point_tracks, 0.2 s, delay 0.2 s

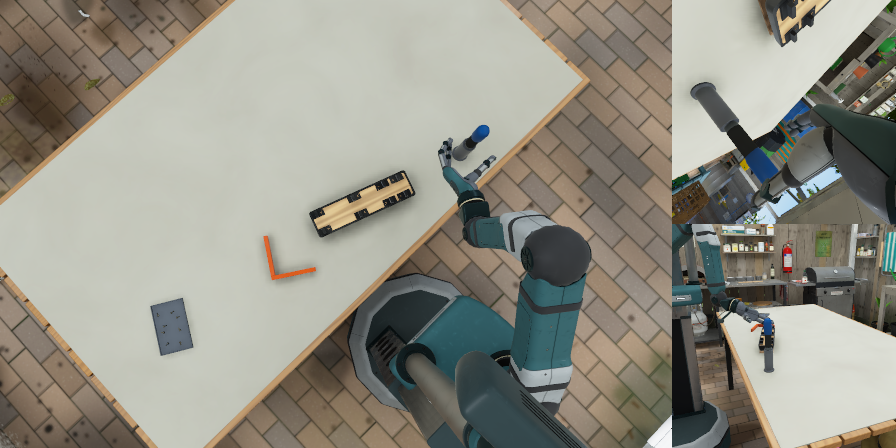R 349 -188 1212, 49 -83 28, -85 -38 37, 96, tips 15 -12 123, 21 106 124, 4 104 126. Base. Camera 1386, 1 -11 -99
0: (449.2, 188.0, 1.179)
1: (490.2, 158.4, 1.191)
2: (447.8, 143.9, 1.234)
3: (0.015, -0.012, 0.123)
4: (0.021, 0.106, 0.124)
5: (0.004, 0.104, 0.126)
base: (0.000, 0.000, 0.000)

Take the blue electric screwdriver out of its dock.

0: (450.9, 185.2, 1.182)
1: (492.2, 156.0, 1.193)
2: (450.0, 141.2, 1.235)
4: (0.020, 0.105, 0.124)
5: (0.004, 0.106, 0.125)
